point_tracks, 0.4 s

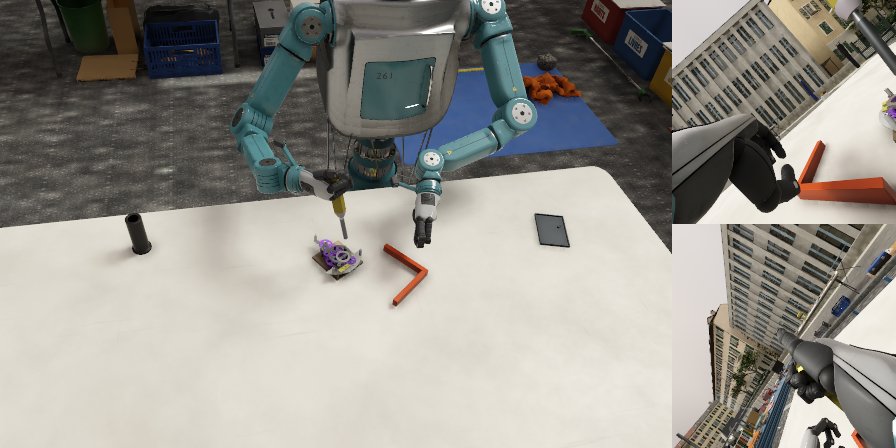R 54 -114 1251, 94 -34 2, 27 71 -64, 0, tips 67 94 80, 22 37 67, 5 33 57. L 202 59 1403, -11 98 19, 1 -19 98, 5, tips 18 -33 106, 18 -61 108, 7 -43 74. Base. Camera 1876, 4 -69 -72
0: (308.1, 189.5, 1.249)
1: (358.2, 167.7, 1.257)
2: (361.0, 173.7, 1.245)
3: (0.067, 0.094, 0.080)
4: (0.022, 0.037, 0.067)
5: (0.005, 0.033, 0.057)
10: (424.3, 199.0, 1.381)
11: (416.7, 245.9, 1.415)
12: (418.0, 248.3, 1.391)
13: (0.018, -0.033, 0.106)
14: (0.018, -0.061, 0.108)
15: (0.007, -0.043, 0.074)
base: (0.000, 0.000, 0.000)

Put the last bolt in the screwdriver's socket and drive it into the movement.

0: (315.5, 178.8, 1.243)
1: (366.3, 160.4, 1.261)
2: (369.1, 166.0, 1.247)
3: (0.064, 0.096, 0.080)
4: (0.022, 0.039, 0.060)
5: (0.005, 0.038, 0.055)
10: (465.2, 192.2, 1.393)
11: (452.6, 236.3, 1.441)
12: (455.0, 239.7, 1.418)
13: (0.018, -0.032, 0.106)
14: (0.018, -0.062, 0.108)
